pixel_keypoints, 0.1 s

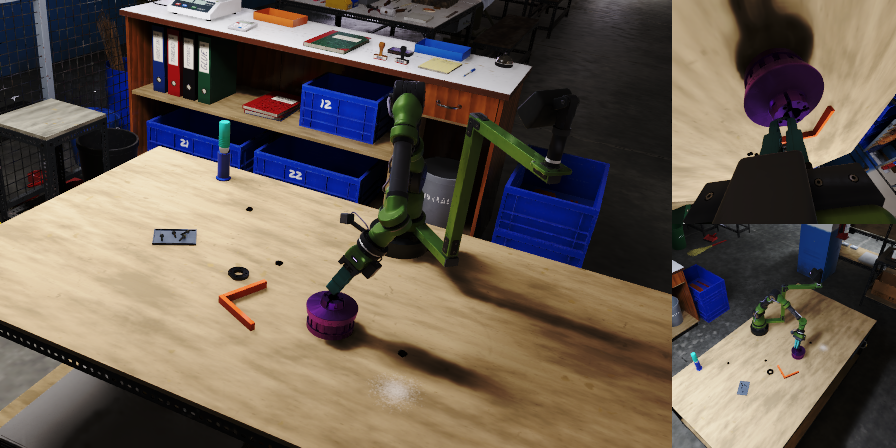R -1 140 1535, -58 69 44, -46 17 -87, 11. Camera 948, 10 -87 -47

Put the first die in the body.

R530538500502588500495593500
